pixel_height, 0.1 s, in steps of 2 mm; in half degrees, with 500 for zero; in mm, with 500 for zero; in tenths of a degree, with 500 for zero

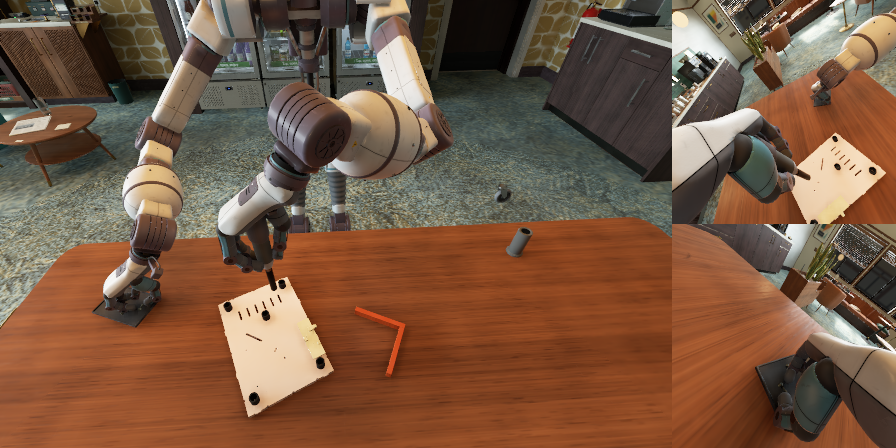R -548 725 455, 0 100 0, -94 0 -34, 7, tips 24 38 134, 26 77 135, 9 54 93. L -132 403 354, 9 100 -1, 95 -9 31, 19, tips 22 -38 152, 34 -80 154, 9 -75 155. Base. Camera 1487, -1 68 73, 100 2 0

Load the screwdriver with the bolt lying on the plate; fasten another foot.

R141305381500500500499t501501500i500501501m500500500 L264254543500500500485t505469488i496524490m500507497 B500500500
